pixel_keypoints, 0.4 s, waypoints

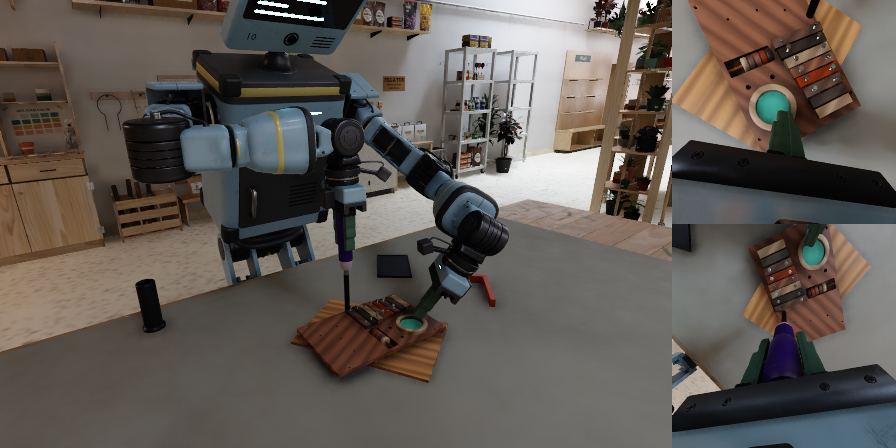R 18 35 769, 4 95 31, 40 26 -88, 35. L 176 184 790, -50 80 33, 12 -31 94, 0. Base. Camera 472, -3 -95 -31

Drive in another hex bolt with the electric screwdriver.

R507438493502521481516528508 L616569505582628510583639502 B500500500
